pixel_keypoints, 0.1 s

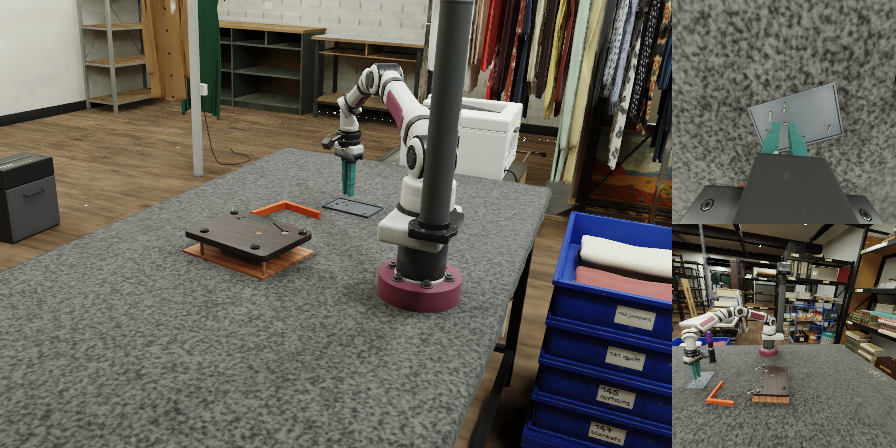R 35 -93 1775, -1 93 38, 61 30 -73, 12. Camera 587, 4 -93 -36

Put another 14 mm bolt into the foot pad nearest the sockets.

R514396505511453507518459507
